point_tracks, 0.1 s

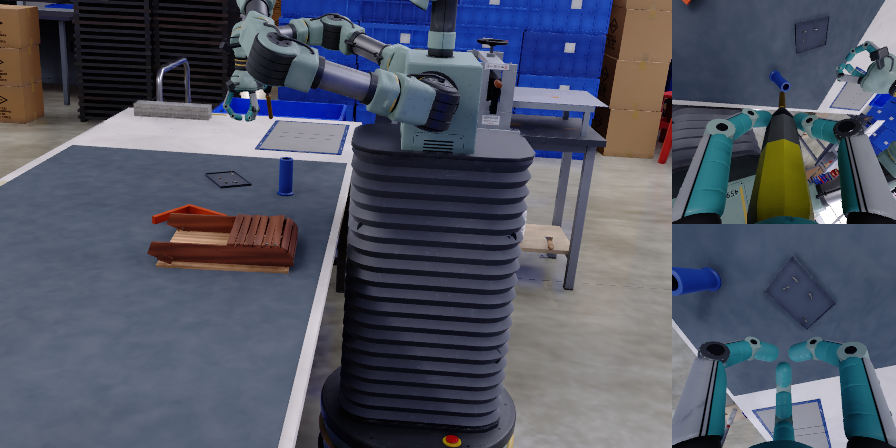R -268 -305 2263, -4 94 33, -63 -28 72, 14, tips 0 -16 132, 13 7 132, -14 7 133. L -176 -368 1943, 3 67 74, -72 -50 48, 27, tips 0 20 145, 21 -12 146, -18 -11 144. Base. Camera 652, 5 -94 -33
0: (244.1, 78.4, 2.223)
1: (247.2, 120.4, 2.250)
2: (240.8, 118.3, 2.275)
3: (0.000, -0.016, 0.132)
4: (0.013, 0.007, 0.132)
5: (-0.014, 0.007, 0.133)
10: (260.3, 37.4, 1.854)
11: (258.9, 73.8, 1.954)
12: (271.6, 81.4, 1.932)
13: (0.000, 0.020, 0.145)
14: (0.021, -0.012, 0.146)
15: (-0.018, -0.011, 0.144)
base: (0.000, 0.000, 0.000)

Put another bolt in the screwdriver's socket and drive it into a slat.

0: (225.8, 89.6, 2.232)
1: (230.1, 131.1, 2.263)
2: (220.9, 129.3, 2.280)
3: (0.000, -0.015, 0.133)
4: (0.013, 0.007, 0.133)
10: (259.0, 36.7, 1.847)
11: (260.1, 74.1, 1.945)
12: (268.5, 79.4, 1.930)
13: (0.001, 0.005, 0.138)
14: (-0.013, 0.004, 0.123)
15: (0.012, 0.000, 0.125)
